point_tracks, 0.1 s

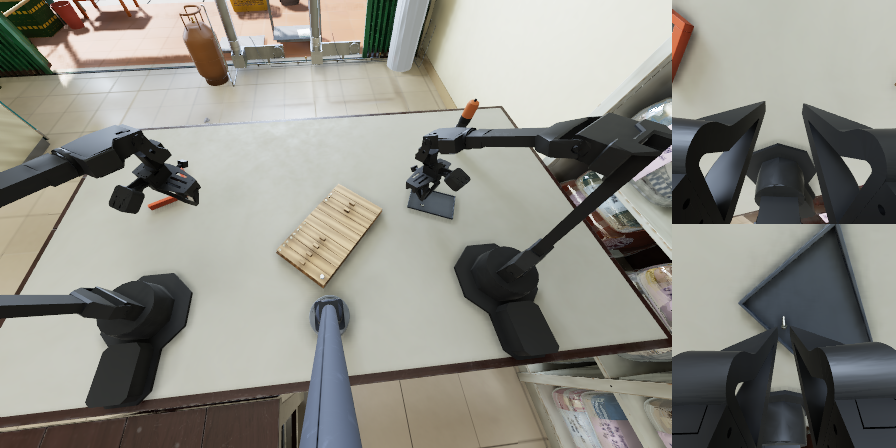R 283 -85 754, 15 65 74, 79 -53 31, 11. L -385 -60 615, 0 49 87, 92 35 -19, 34. Head -6 60. Camera 652, 0 -50 -87
0: (428.2, 165.5, 0.665)
1: (419.6, 199.1, 0.749)
2: (426.0, 194.3, 0.759)
10: (158.2, 168.3, 0.510)
11: (196.3, 203.5, 0.610)
12: (180.0, 196.8, 0.620)
head: (-0.099, 1.047)

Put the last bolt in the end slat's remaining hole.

0: (428.1, 166.0, 0.667)
1: (419.5, 199.5, 0.751)
2: (426.0, 194.7, 0.760)
10: (158.3, 168.4, 0.510)
11: (196.3, 203.5, 0.610)
12: (180.1, 196.8, 0.620)
